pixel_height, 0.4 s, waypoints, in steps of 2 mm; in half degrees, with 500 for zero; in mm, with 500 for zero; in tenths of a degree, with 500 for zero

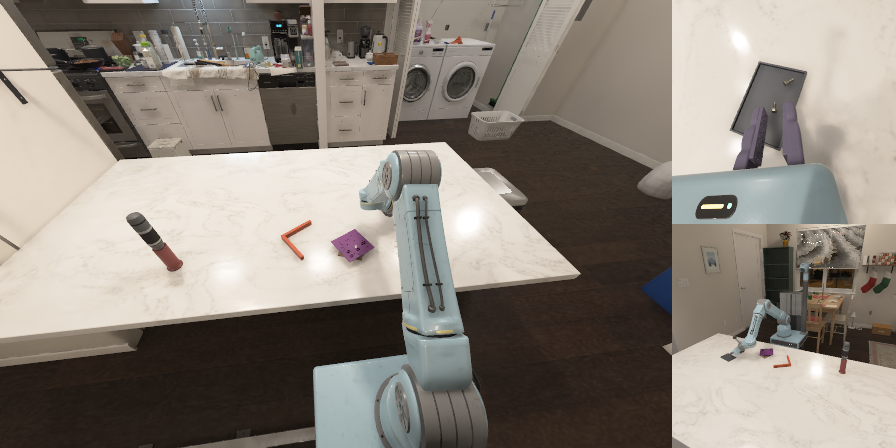R 275 594 683, 78 54 30, 35 0 -94, 19. Base. Camera 1398, 0 70 71, 100 0 0

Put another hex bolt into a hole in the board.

R404209397500507500496 B500499500
